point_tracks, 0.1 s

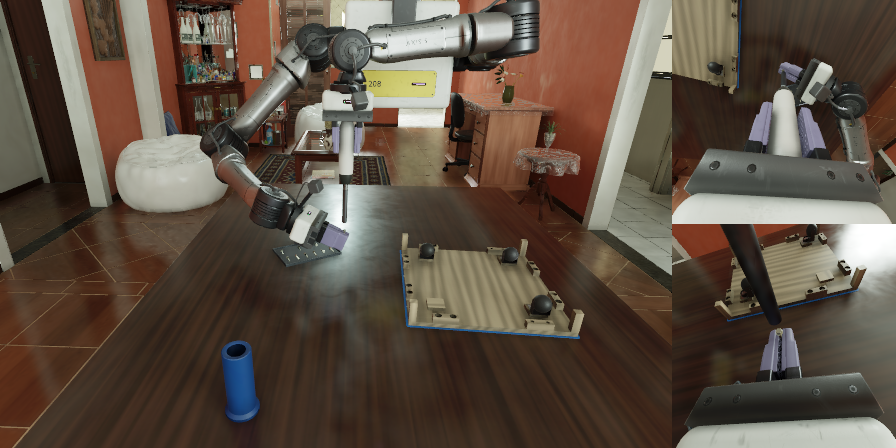R 11 35 896, 91 41 -1, -18 38 -91, 2. L 21 -156 813, -2 93 37, -100 -2 1, 30. Base. Camera 466, 1 -92 -39
0: (290.1, 216.5, 0.898)
1: (340.7, 236.9, 0.906)
2: (339.0, 241.0, 0.887)
10: (347.3, 80.9, 0.770)
11: (333.0, 144.4, 0.814)
12: (358.0, 144.9, 0.813)
base: (0.000, 0.000, 0.000)

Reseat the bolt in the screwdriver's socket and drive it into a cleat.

0: (290.1, 216.5, 0.898)
1: (340.6, 237.1, 0.905)
2: (339.1, 240.9, 0.887)
10: (347.7, 85.9, 0.773)
11: (340.6, 149.0, 0.817)
12: (351.2, 149.2, 0.817)
